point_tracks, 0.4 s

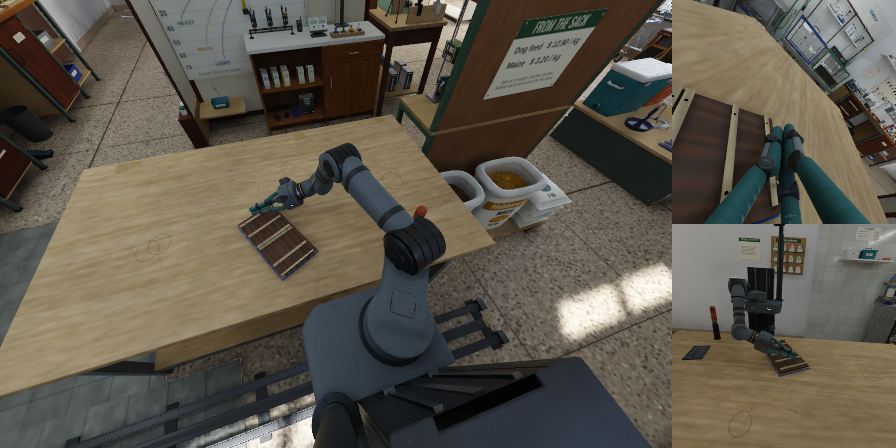R -329 -53 896, -92 34 18, -34 -51 -79, 4. Base. Camera 788, 0 -56 -83
0: (279.1, 198.9, 0.874)
1: (254.7, 211.3, 0.905)
2: (250.8, 207.9, 0.886)
base: (0.000, 0.000, 0.000)

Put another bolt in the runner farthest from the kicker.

0: (274.2, 204.3, 0.893)
1: (249.1, 214.9, 0.918)
2: (246.1, 212.3, 0.902)
